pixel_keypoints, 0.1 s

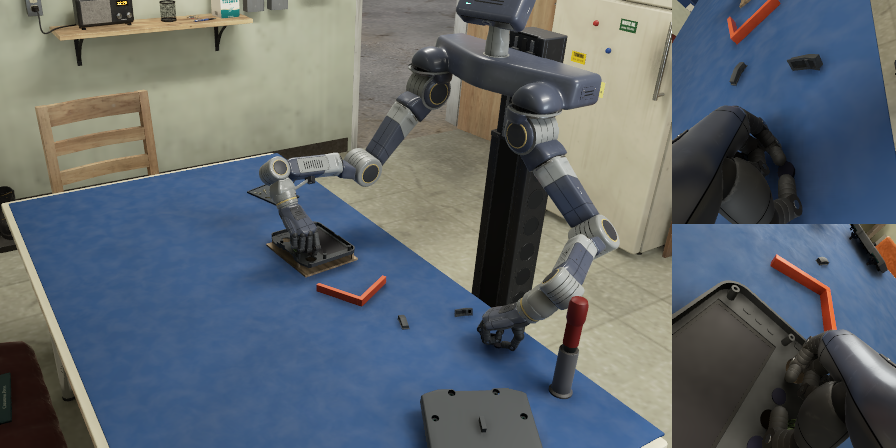R -85 80 1918, -3 89 45, 65 36 -67, 15, tips 17 25 107, 17 68 108, 7 44 72, -10 41 62, -21 39 57. L 365 281 1602, -4 89 46, 87 26 -43, 3, tips 18 -33 106, 18 -59 108, 6 -43 68, -10 -41 60, -22 -40 54. Base. Camera 1728, 2 -89 -45

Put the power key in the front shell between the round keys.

R468482500463537501473546498t500500500i500501500m499500502r500500502l501500502 L666617500662684501655681499t500499500i501502499m500500500r500500500l500500500 B500500500
